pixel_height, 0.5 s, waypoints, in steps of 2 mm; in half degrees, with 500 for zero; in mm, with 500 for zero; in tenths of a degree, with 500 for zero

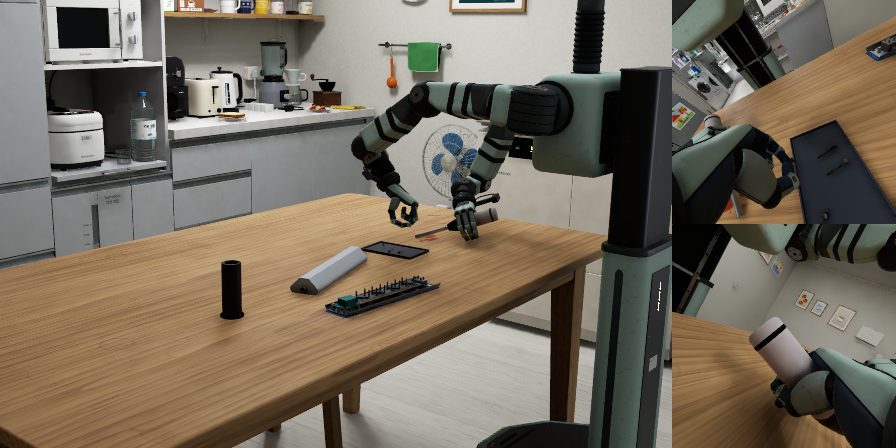R 374 543 2215, 18 80 -57, -36 -48 -80, 0, tips 12 41 100, 18 42 103, 4 30 97, -10 37 99. L 176 512 2168, -12 96 -25, -96 -5 27, 0, tips 15 -34 90, 16 -45 91, 5 -38 54, -9 -36 47. Base. Camera 1326, 0 23 97, 100 -1 0

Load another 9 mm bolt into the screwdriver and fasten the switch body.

R474235392500500499500t510522487i498477484m500498499r500499499 L402223410495461499500t500499499i500503498m500500500r500500500 B500500500
